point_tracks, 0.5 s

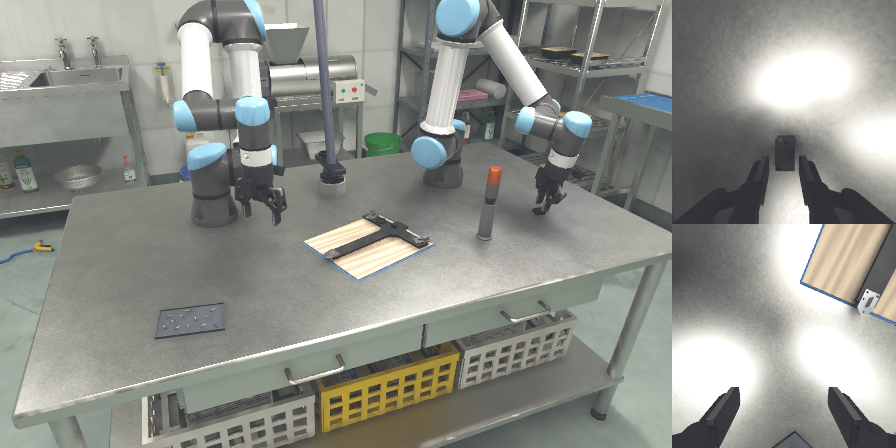R -191 -19 1209, 0 88 48, 87 24 -44, 85. L 663 -74 1502, -5 75 65, 18 65 -74, 32. Camera 700, 0 -88 -48
0: (256.9, 172.0, 1.152)
1: (244.6, 210.9, 1.232)
2: (277.4, 220.3, 1.186)
10: (556.2, 168.6, 1.424)
11: (547.0, 204.9, 1.483)
12: (538.7, 194.9, 1.522)

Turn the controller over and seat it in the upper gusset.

0: (256.8, 172.0, 1.152)
1: (244.6, 210.9, 1.232)
2: (277.3, 220.3, 1.186)
10: (554.1, 172.8, 1.432)
11: (542.6, 205.4, 1.504)
12: (539.5, 201.5, 1.519)
